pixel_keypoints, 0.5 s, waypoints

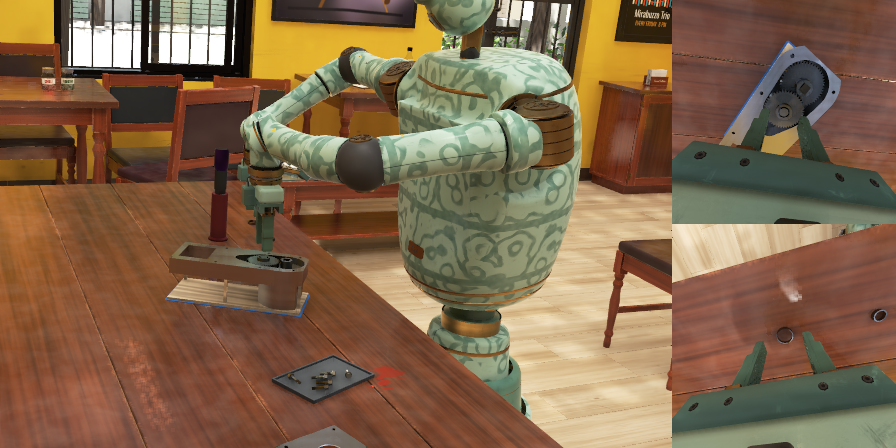R -211 -40 2249, -8 95 29, 40 30 -86, 52. L -142 34 1726, -5 95 30, 30 30 -91, 40. Base. Camera 1423, 8 -95 -29

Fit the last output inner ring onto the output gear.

R419420502413483500420492505 L429436500431531500425517500
